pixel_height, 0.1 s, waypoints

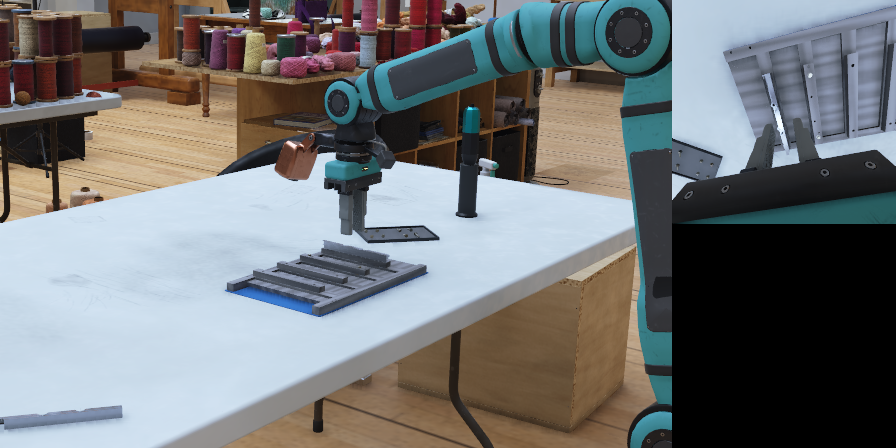R 42 493 1903, 1 100 -1, -60 0 -80, 26. Base. Camera 572, 1 25 97, 100 -2 0

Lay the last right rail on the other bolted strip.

R322233085500485500500
